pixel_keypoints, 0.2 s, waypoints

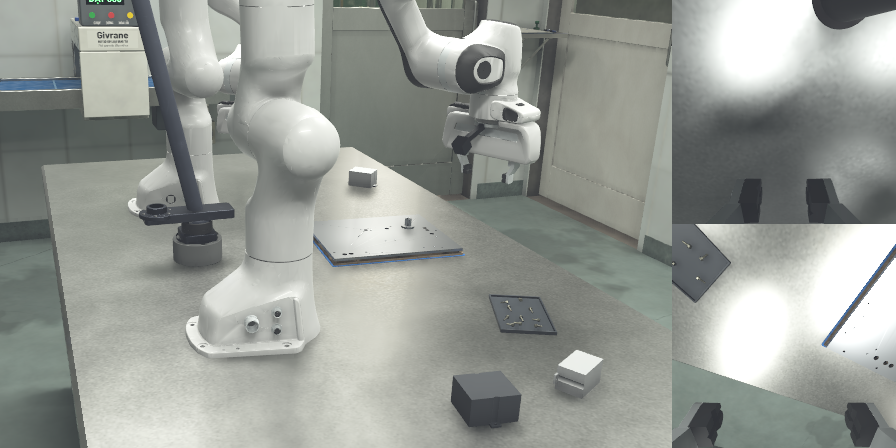R 294 -102 1505, -3 95 32, -72 -24 66, 80. L -240 -220 2195, -3 95 32, 96 11 -24, 28. Camera 591, 3 -95 -32

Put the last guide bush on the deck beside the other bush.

L401318511409381511394378512
